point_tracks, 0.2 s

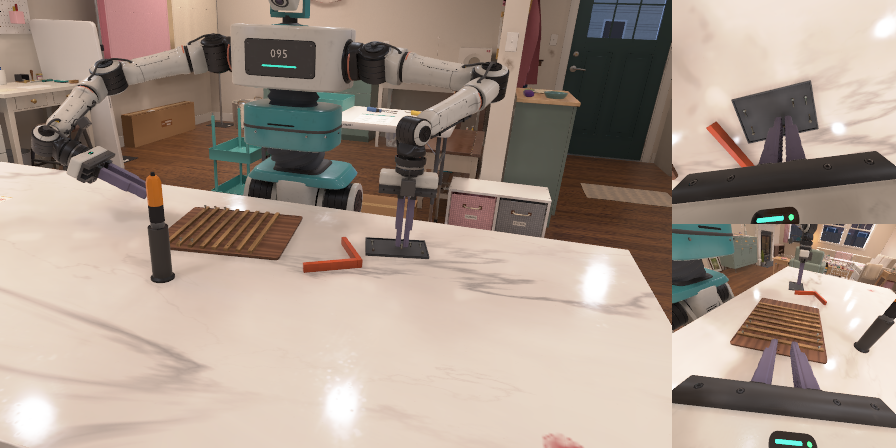R -473 -83 1249, 88 46 13, -6 36 -93, 25. L 156 40 1188, -5 94 34, 99 10 -12, 6. Base. Camera 495, 4 -93 -37
0: (99.0, 166.7, 1.234)
1: (147.9, 186.8, 1.270)
2: (140.6, 192.3, 1.228)
10: (406.3, 191.0, 1.147)
11: (406.7, 240.4, 1.187)
12: (395.6, 239.2, 1.190)
base: (0.000, 0.000, 0.000)

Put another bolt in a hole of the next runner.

0: (98.9, 166.7, 1.234)
1: (147.9, 186.8, 1.270)
2: (140.6, 192.2, 1.229)
10: (395.9, 185.1, 1.132)
11: (391.5, 233.4, 1.181)
12: (383.1, 232.3, 1.181)
